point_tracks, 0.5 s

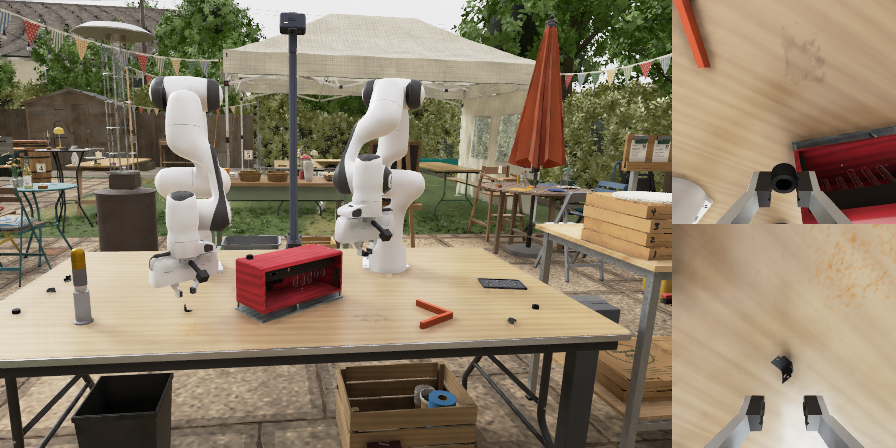R -433 194 1340, -2 98 20, -68 14 -72, 32. L 88 81 1396, -2 98 19, -84 8 -54, 20. Camera 1281, 2 -98 -19
0: (183.1, 249.9, 1.316)
1: (193.3, 287.9, 1.359)
2: (176.8, 292.3, 1.321)
10: (365.7, 210.4, 1.373)
11: (359.0, 250.5, 1.385)
12: (369.7, 249.0, 1.406)

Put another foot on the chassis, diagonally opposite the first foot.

0: (183.3, 250.0, 1.316)
1: (193.5, 288.1, 1.358)
2: (177.0, 292.4, 1.321)
10: (336.8, 195.6, 1.412)
11: (331.5, 234.8, 1.423)
12: (340.1, 233.2, 1.448)
